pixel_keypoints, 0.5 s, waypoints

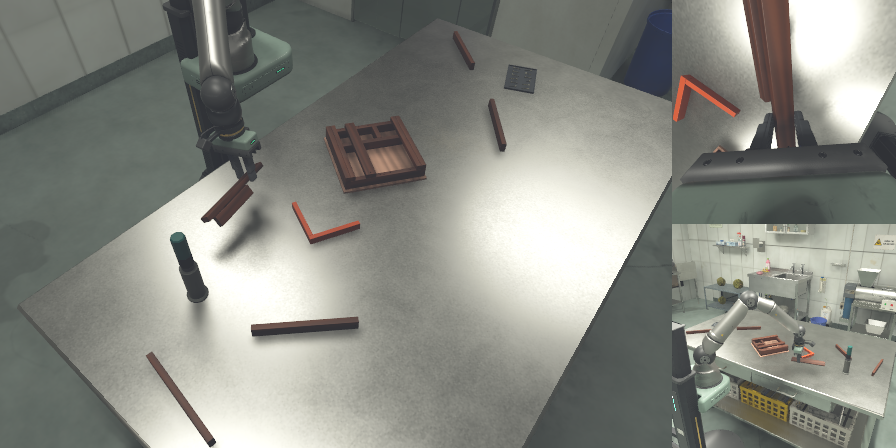R -225 -124 1246, 15 73 66, -88 -21 43, 29. Base. Camera 933, 0 -66 -75

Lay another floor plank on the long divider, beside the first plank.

R484316550485376561470371542
